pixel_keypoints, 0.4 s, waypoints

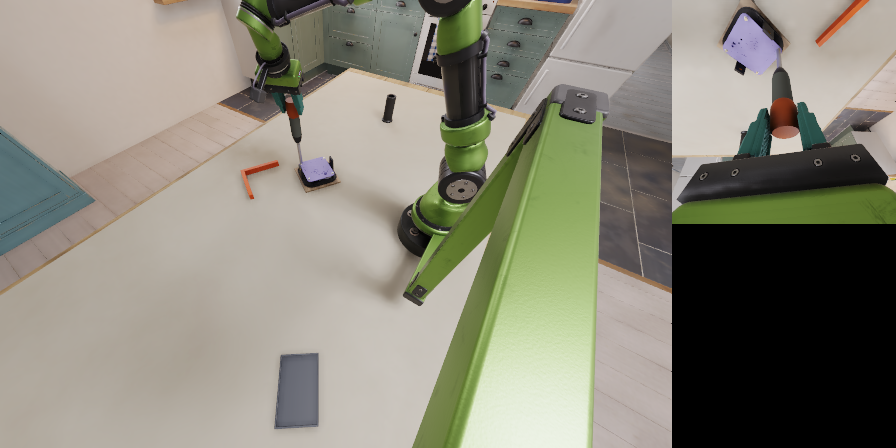R -119 -316 605, 8 22 97, -98 -17 12, 37. Camera 1297, 0 -59 -81

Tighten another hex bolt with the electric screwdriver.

R441271512464331511447328509
